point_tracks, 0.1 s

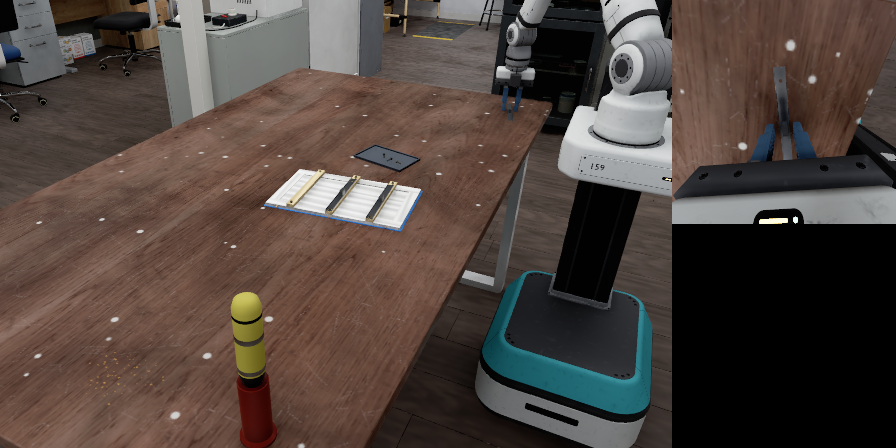R 553 -372 1787, 0 86 50, 97 11 -20, 26. Base. Camera 603, 0 -86 -51
0: (515.1, 67.9, 1.726)
1: (501.7, 105.3, 1.792)
2: (516.6, 106.3, 1.783)
base: (0.000, 0.000, 0.000)

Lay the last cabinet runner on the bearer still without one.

0: (515.2, 67.9, 1.727)
1: (505.9, 105.5, 1.789)
2: (512.4, 106.0, 1.785)
